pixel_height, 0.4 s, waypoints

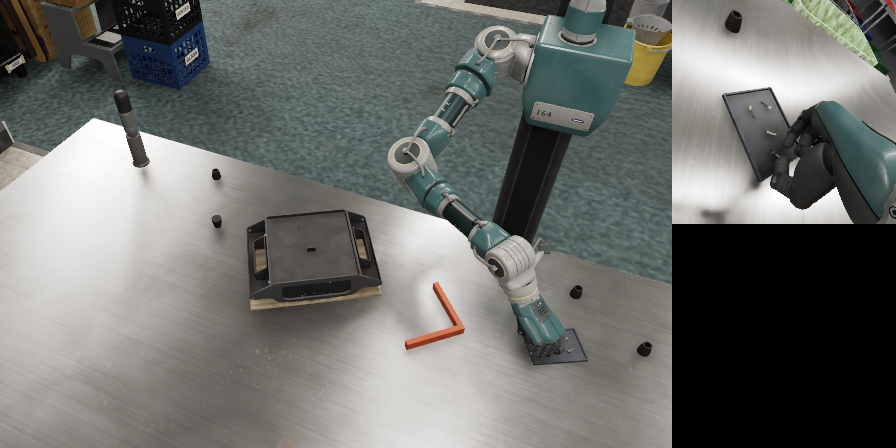R 418 1000 640, 0 100 0, 67 0 -74, 4, tips 17 33 106, 18 61 107, 6 44 74, -10 40 66, -21 39 60. Base. Camera 1010, 0 71 70, 100 -1 0

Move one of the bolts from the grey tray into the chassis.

R533347000500499499501t500499500i499500501m500500499r500500499l500500499 B500500500
